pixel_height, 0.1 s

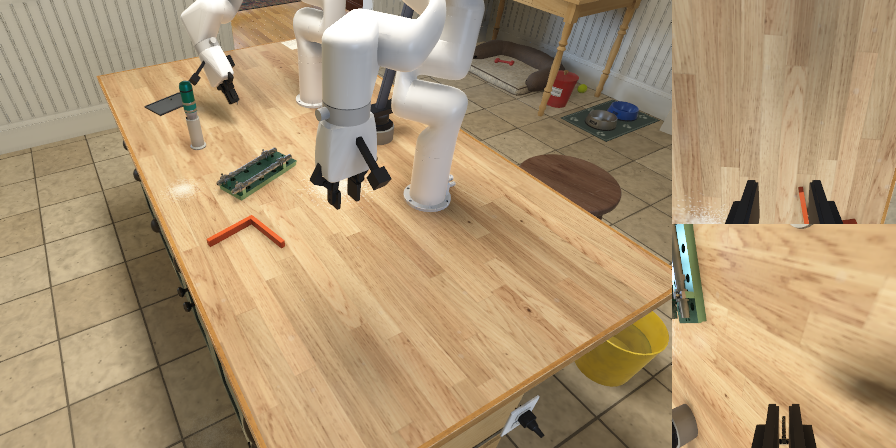R -338 678 1417, 43 79 -44, -57 61 54, 6. L 16 502 669, -1 100 0, -83 0 -56, 34. Camera 771, 0 66 76, 100 0 0

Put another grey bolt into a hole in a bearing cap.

R235096097510513493499 L343190269
